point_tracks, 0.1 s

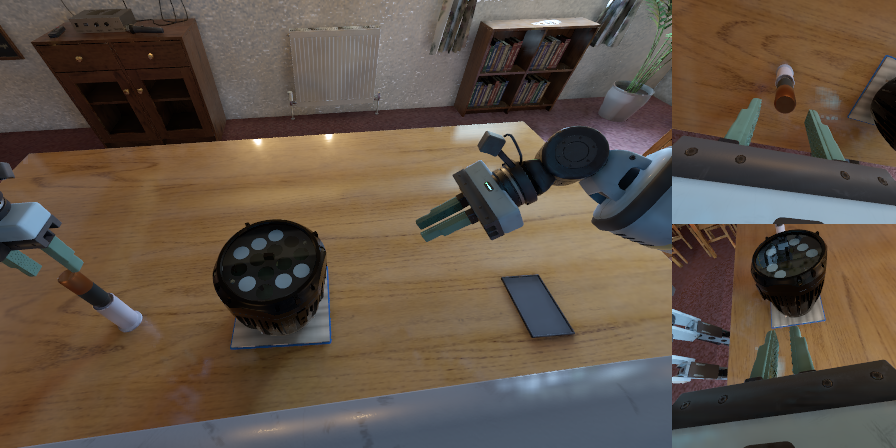R 150 7 470, -80 47 38, -13 -75 65, 16. L -463 68 467, 0 64 77, 99 -9 8, 55. Base. Camera 628, 0 -66 -75
0: (500.7, 189.9, 0.424)
1: (429.9, 235.6, 0.458)
2: (422.6, 219.0, 0.481)
10: (-18.3, 216.2, 0.375)
11: (75.7, 262.4, 0.470)
12: (26.3, 267.1, 0.464)
base: (0.000, 0.000, 0.000)

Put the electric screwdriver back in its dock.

done
